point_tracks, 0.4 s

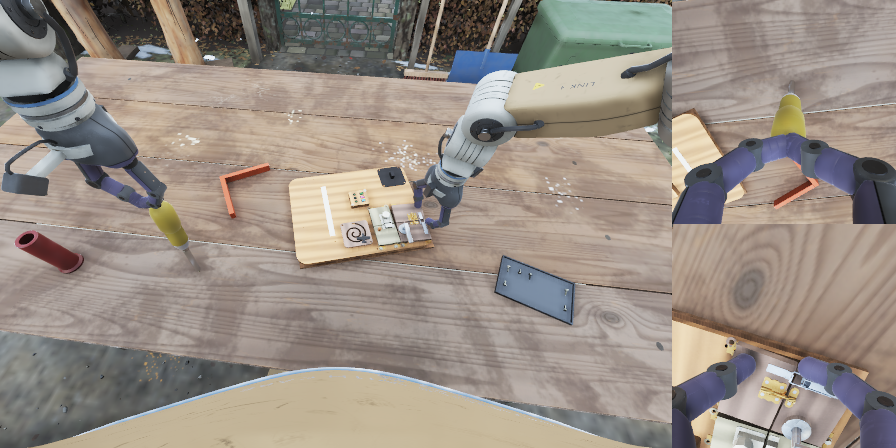R 208 -23 662, -4 46 89, 41 82 -41, 31, tips 0 -29 144, 0 18 143. L -273 -30 405, -3 54 84, -98 -17 8, 0, tips 0 6 140, 0 -1 139. Base. Head 0 57. Camera 579, 0 -54 -84
0: (443.6, 182.9, 0.556)
1: (418.3, 204.5, 0.673)
2: (429.9, 221.9, 0.652)
3: (0.000, -0.029, 0.144)
4: (0.000, 0.018, 0.143)
10: (83.7, 134.4, 0.304)
11: (137.4, 200.8, 0.406)
12: (150.4, 203.1, 0.404)
13: (0.000, 0.006, 0.140)
14: (0.000, -0.001, 0.139)
base: (0.000, 0.000, 0.000)
head: (-0.001, 0.994)

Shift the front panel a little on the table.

0: (443.5, 182.2, 0.557)
1: (420.9, 207.8, 0.668)
2: (427.1, 217.1, 0.657)
3: (0.000, -0.016, 0.137)
4: (0.000, 0.004, 0.130)
10: (85.2, 134.3, 0.305)
11: (138.5, 200.6, 0.407)
12: (151.4, 202.9, 0.405)
13: (0.000, -0.012, 0.131)
14: (0.000, 0.025, 0.123)
